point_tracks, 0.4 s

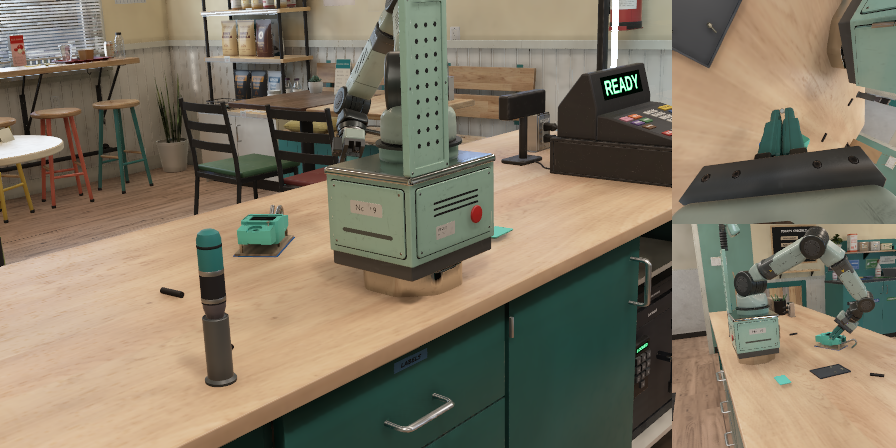R 36 -95 2039, -2 89 -45, 14 -45 -88, 6. Camera 552, -5 -97 -26
0: (350.8, 138.5, 2.093)
1: (349.5, 184.9, 2.050)
2: (351.3, 179.5, 2.027)

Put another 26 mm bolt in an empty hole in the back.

0: (329.1, 135.9, 2.085)
1: (331.0, 182.6, 2.043)
2: (329.6, 178.6, 2.025)
